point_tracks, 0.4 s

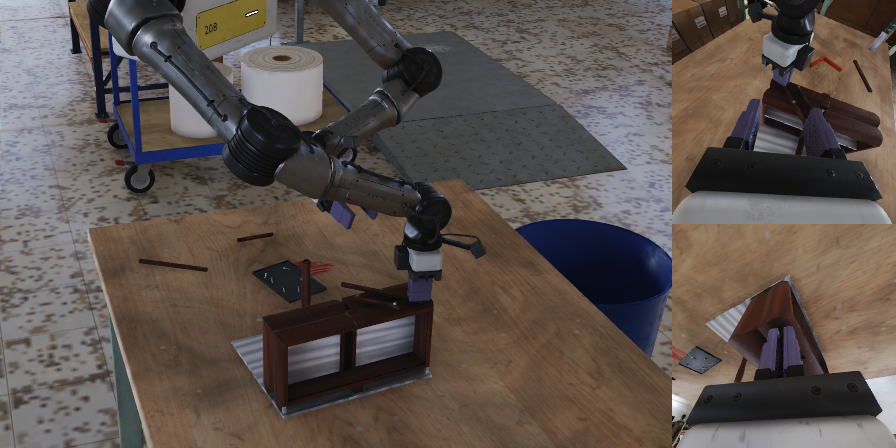R 152 125 1914, -2 89 46, 16 46 -87, 5. L 46 -20 1981, 60 66 -45, -76 29 -58, 54. Base. Camera 1174, 2 -89 -46
0: (422.3, 233.3, 1.858)
1: (416.7, 287.7, 1.925)
2: (419.7, 294.7, 1.903)
10: (322.1, 171.8, 2.036)
11: (344.6, 218.0, 1.960)
12: (374.0, 207.0, 2.003)
base: (0.000, 0.000, 0.000)

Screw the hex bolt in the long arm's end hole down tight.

0: (422.4, 233.4, 1.859)
1: (417.1, 288.3, 1.923)
2: (419.5, 294.0, 1.906)
10: (322.2, 171.7, 2.036)
11: (344.7, 217.9, 1.960)
12: (374.1, 206.9, 2.003)
